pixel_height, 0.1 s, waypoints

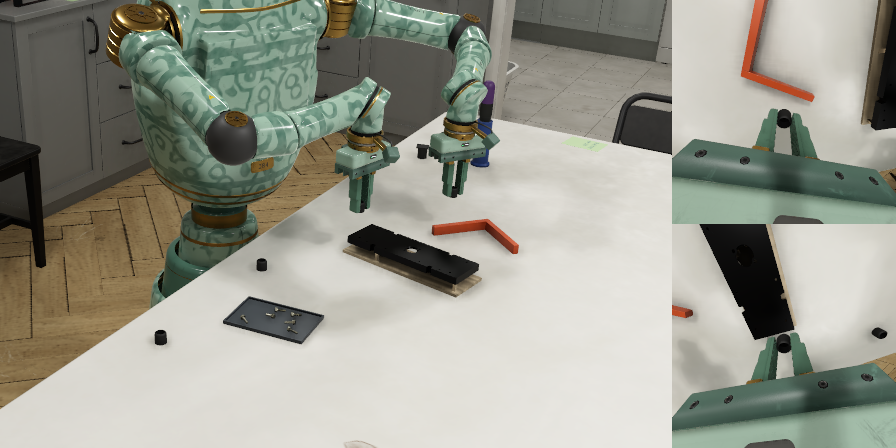R 81 747 1706, -1 100 1, -67 0 -74, 19. L 280 761 1836, -1 100 0, -89 -1 -46, 19. Base. Camera 851, 2 42 91, 100 -5 0

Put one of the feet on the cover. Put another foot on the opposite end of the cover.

R360209095499508500481 L453194089499496500481 B500500500
